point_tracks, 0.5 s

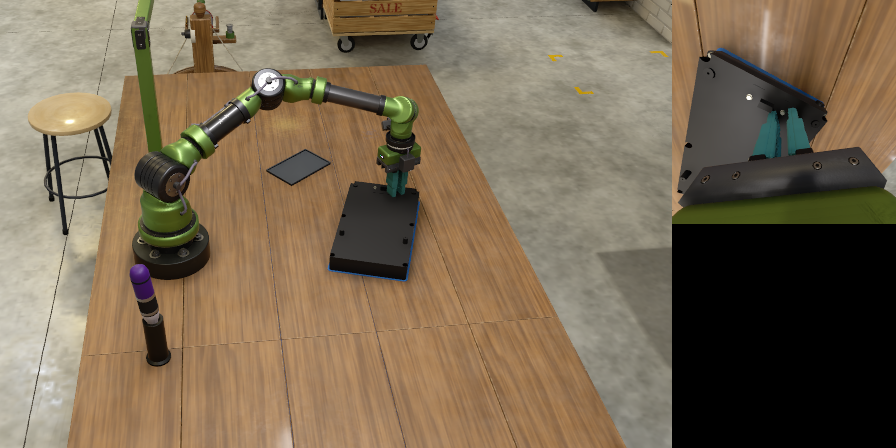R 147 -86 1905, -3 80 61, 88 -27 39, 15. Camera 1902, 3 -79 -61
0: (398.7, 146.2, 1.832)
1: (389.0, 189.8, 1.898)
2: (400.9, 186.3, 1.912)

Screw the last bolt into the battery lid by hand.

0: (399.5, 145.9, 1.832)
1: (391.1, 189.9, 1.897)
2: (400.1, 185.0, 1.915)
